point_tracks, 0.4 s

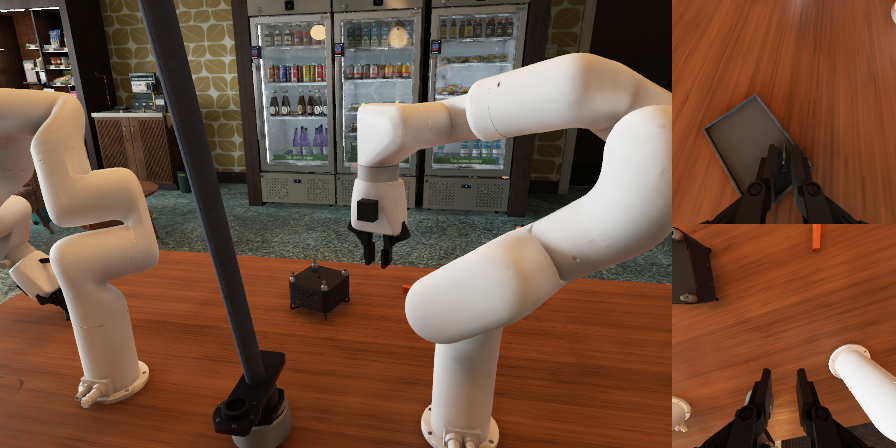R 82 56 876, 3 94 33, 86 14 -48, 26. L -673 201 1139, 64 73 22, -5 33 -94, 15. Camera 582, -2 -94 -33
0: (377.2, 192.5, 0.836)
1: (366.2, 249.9, 0.887)
2: (387.9, 254.1, 0.865)
10: (32.0, 268.8, 1.113)
11: (65.4, 305.8, 1.123)
12: (73.7, 299.0, 1.156)

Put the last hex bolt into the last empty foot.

0: (377.2, 192.5, 0.836)
1: (366.2, 249.9, 0.887)
2: (387.9, 254.1, 0.864)
10: (32.1, 268.8, 1.113)
11: (67.2, 304.4, 1.130)
12: (72.0, 300.4, 1.149)
